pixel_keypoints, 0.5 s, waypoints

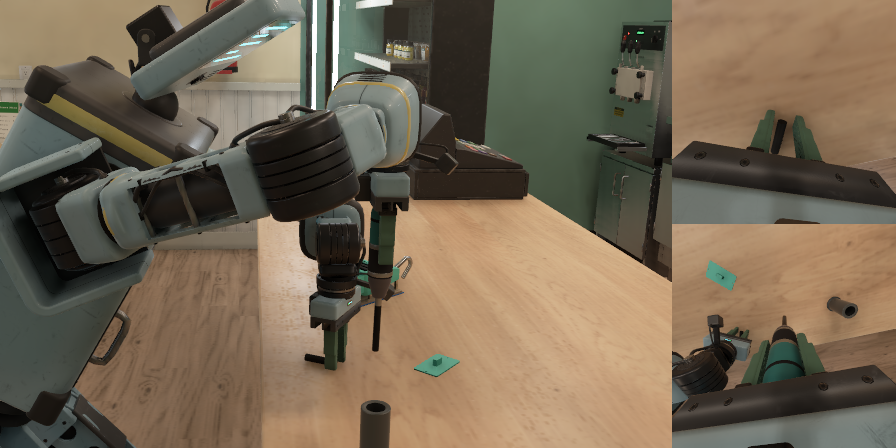R 68 39 1093, -2 97 26, 9 26 -96, 36. L -1 234 1313, -2 97 25, -40 22 -89, 27. Base. Camera 578, 2 -97 -26

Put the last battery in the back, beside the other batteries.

R549417500545535484547541516 L500602499493706501503692498 B500500500
